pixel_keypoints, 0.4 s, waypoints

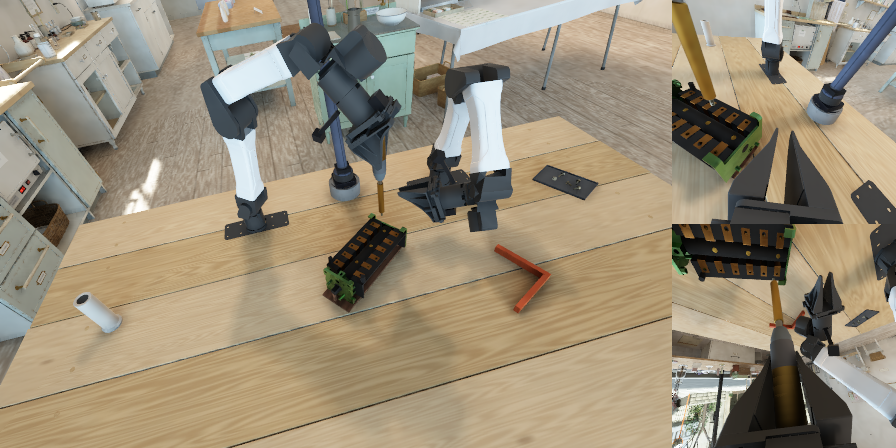R 88 -131 670, 67 65 34, 35 -69 63, 30. L 173 -84 834, -86 14 50, 29 -67 68, 16. Camera 682, -11 -70 -70

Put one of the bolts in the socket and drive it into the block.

R475372479507453470518435461 L613436500566443503564457497
